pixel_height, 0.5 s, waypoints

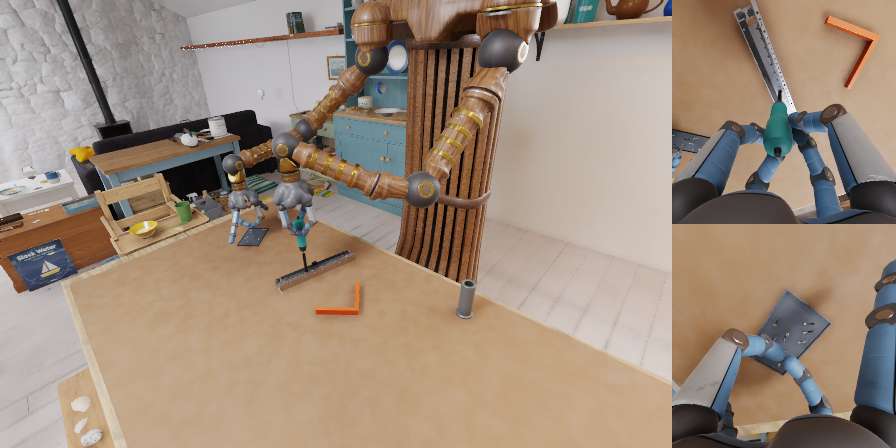R -420 681 1240, 5 100 -2, -95 6 30, 3, tips 0 -11 163, 145 0 159, 0 12 163, -146 0 158. L -161 540 934, 1 100 -1, 83 -1 -56, 8, tips 0 21 175, 11 -27 169, -16 -7 169, -11 14 172. Base. Camera 737, -4 49 87, 100 7 0

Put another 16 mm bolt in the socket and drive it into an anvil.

R250226056i502500499m500500500r500500500 L298231193500500501493t500475484i472528482m517520485r531487476 B500500500
